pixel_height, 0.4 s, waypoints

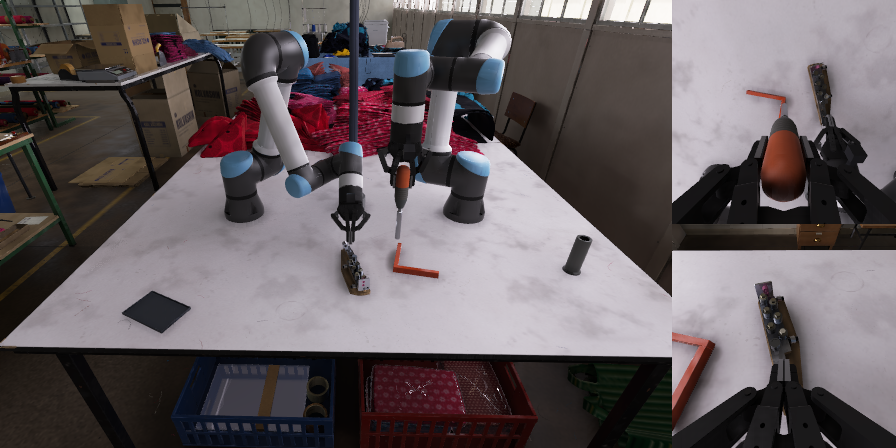R 36 602 920, -2 73 -68, -100 0 4, 0. L 166 383 852, 1 100 -2, -100 1 7, 35. Camera 686, -1 52 85, 100 1 0

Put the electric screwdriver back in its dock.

R349207156500501500540 L437173315500500499491
